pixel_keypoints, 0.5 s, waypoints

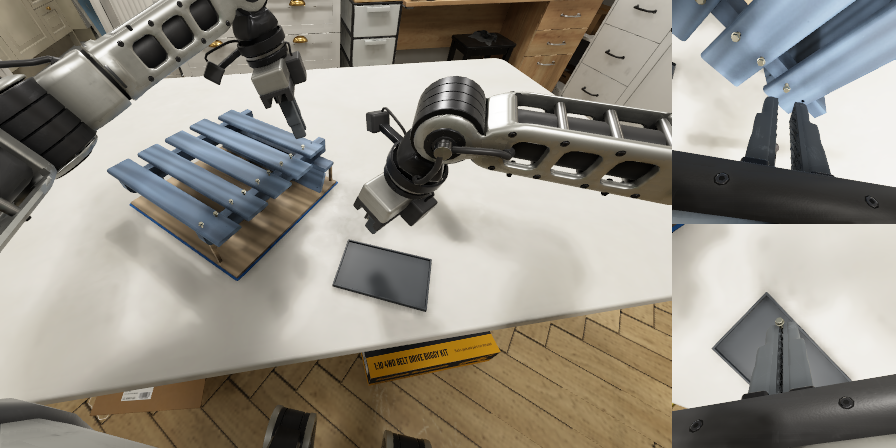R 62 -1 449, -20 46 87, 75 -50 44, 2. L -67 -174 517, 28 62 73, -7 -75 66, 12. Base. Head 11 49. Camera 413, 0 -66 -75

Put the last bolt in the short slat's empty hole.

R581415529529480511533470511 L432253500 B500500500
